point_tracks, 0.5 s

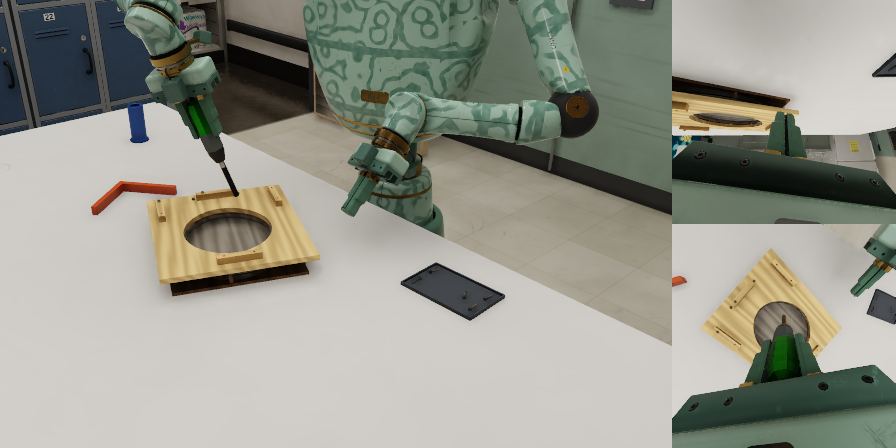R -228 -166 1217, 30 78 55, 93 -10 -37, 30. L 26 -29 1260, -53 84 -10, 53 23 -82, 2. Base. Camera 1402, 0 -89 -46
0: (176.1, 66.2, 1.151)
1: (192.8, 130.3, 1.226)
2: (217.4, 126.1, 1.208)
10: (383.9, 152.1, 1.273)
11: (352.7, 208.4, 1.251)
12: (346.2, 205.8, 1.269)
base: (0.000, 0.000, 0.000)

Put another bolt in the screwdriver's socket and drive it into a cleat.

0: (211.1, 85.7, 1.103)
1: (246.2, 143.2, 1.179)
2: (262.8, 136.7, 1.162)
10: (384.1, 152.2, 1.273)
11: (352.6, 208.3, 1.252)
12: (346.6, 205.9, 1.269)
